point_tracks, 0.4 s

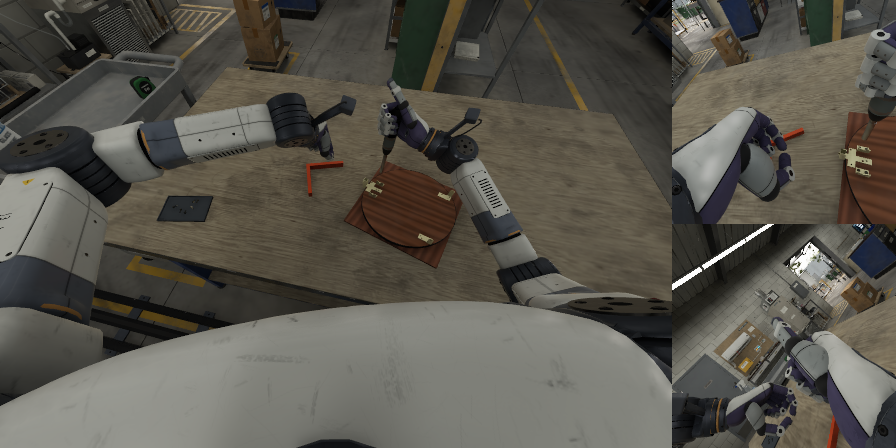R 83 -248 528, -98 10 -17, -15 -93 34, 0, tips 68 94 79, 22 37 67, 6 32 59, -11 29 57, -27 36 68. L -13 -187 602, 34 43 84, 13 86 -49, 0, tips 18 -37 106, 19 -57 108, 6 -43 74, -10 -40 66, -21 -39 59. Base. Camera 607, 0 -50 -87
0: (417.4, 116.2, 0.548)
1: (371.1, 120.3, 0.524)
2: (369.4, 113.8, 0.531)
3: (0.068, 0.094, 0.079)
4: (0.022, 0.037, 0.067)
5: (0.006, 0.032, 0.059)
6: (-0.011, 0.029, 0.057)
7: (-0.027, 0.036, 0.068)
10: (310.8, 115.8, 0.501)
11: (330.6, 155.6, 0.597)
12: (329.7, 150.3, 0.607)
13: (0.018, -0.037, 0.106)
14: (0.019, -0.057, 0.108)
15: (0.006, -0.043, 0.074)
16: (-0.010, -0.040, 0.066)
17: (-0.021, -0.039, 0.059)
base: (0.000, 0.000, 0.000)

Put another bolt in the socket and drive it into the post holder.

0: (425.1, 93.8, 0.499)
1: (374.4, 97.5, 0.476)
2: (372.5, 90.5, 0.483)
3: (0.064, 0.096, 0.080)
4: (0.022, 0.037, 0.063)
5: (0.005, 0.036, 0.056)
6: (-0.012, 0.031, 0.053)
7: (-0.027, 0.037, 0.065)
10: (310.8, 115.9, 0.501)
11: (330.5, 155.7, 0.597)
12: (329.6, 150.4, 0.607)
14: (0.018, -0.057, 0.108)
15: (0.006, -0.044, 0.074)
17: (-0.022, -0.039, 0.060)
